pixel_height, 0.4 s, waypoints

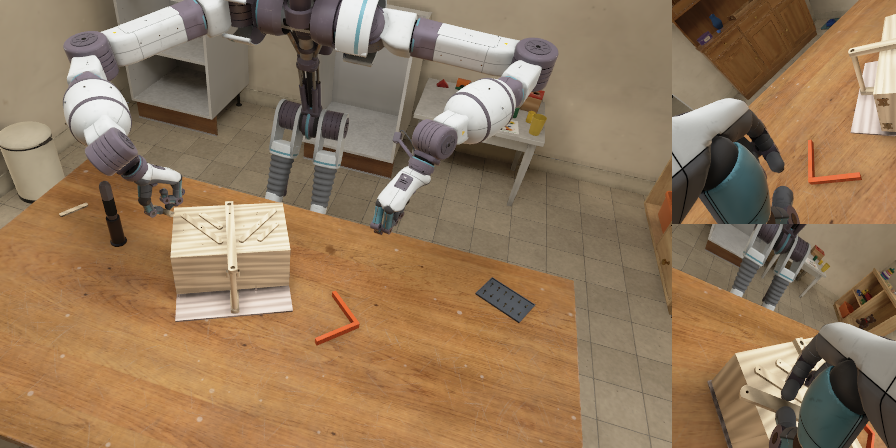R -368 914 1056, 5 99 -12, 67 6 74, 1, tips 24 42 133, 27 72 135, 9 56 78. L 206 878 1009, 0 100 1, 60 0 80, 8, tips 24 -38 133, 26 -79 136, 9 -54 93. Base. Camera 1150, 6 65 75, 100 -8 0

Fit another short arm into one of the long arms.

R198210234496447505499t500506497i501495497m500500501 L387227273500500500499t500500499m500500500 B500500500
